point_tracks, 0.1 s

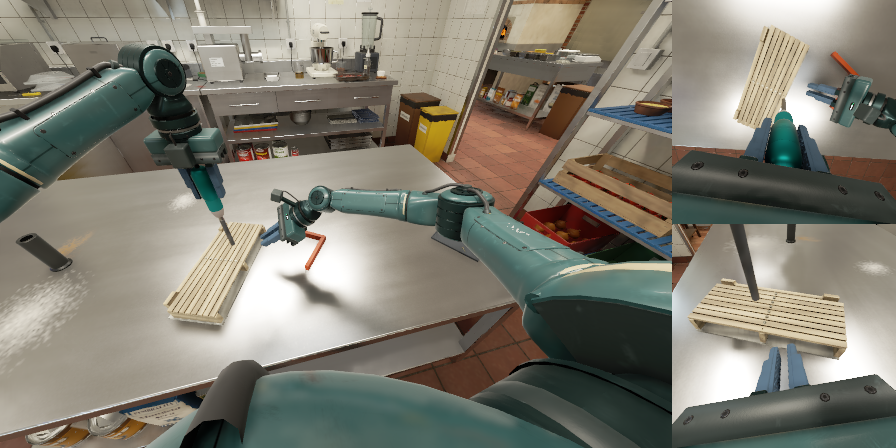R -195 43 626, -80 49 35, -23 -78 58, 11. L -263 -67 465, 0 73 68, 100 -6 7, 35. Base. Head -21 42. Camera 533, 0 -74 -67
0: (296.7, 216.9, 0.583)
1: (265.3, 243.1, 0.617)
2: (264.8, 234.0, 0.635)
10: (181.5, 132.3, 0.383)
11: (221.9, 190.0, 0.466)
12: (194.7, 191.3, 0.463)
base: (0.000, 0.000, 0.000)
head: (-0.363, 0.733)

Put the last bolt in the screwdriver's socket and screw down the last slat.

0: (312.8, 214.6, 0.581)
1: (284.5, 243.0, 0.623)
2: (280.3, 233.5, 0.632)
10: (181.3, 131.8, 0.382)
11: (213.2, 190.1, 0.465)
12: (203.2, 190.5, 0.463)
